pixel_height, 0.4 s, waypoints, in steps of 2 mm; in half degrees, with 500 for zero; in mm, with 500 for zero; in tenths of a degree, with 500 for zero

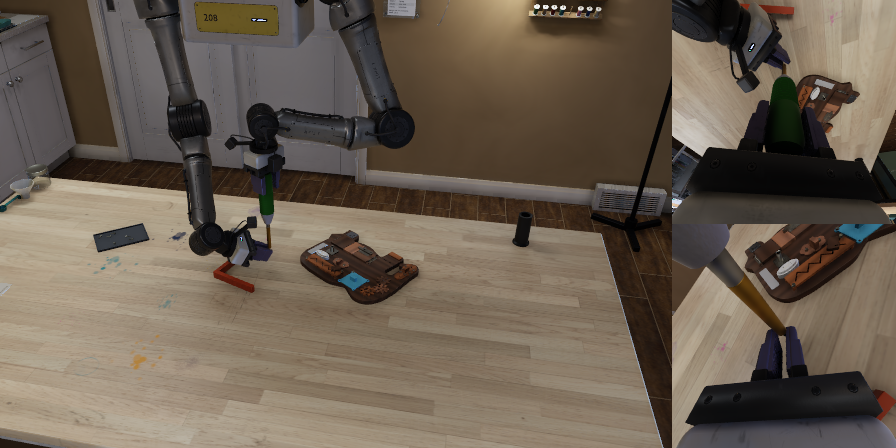R -198 966 1383, 81 48 34, 31 15 -94, 9. L -182 757 1382, -1 100 0, 63 1 77, 37. Base. Camera 1780, 0 53 85, 100 0 0

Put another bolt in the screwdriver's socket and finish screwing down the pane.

R264251407500500500501 L265177522500500500463
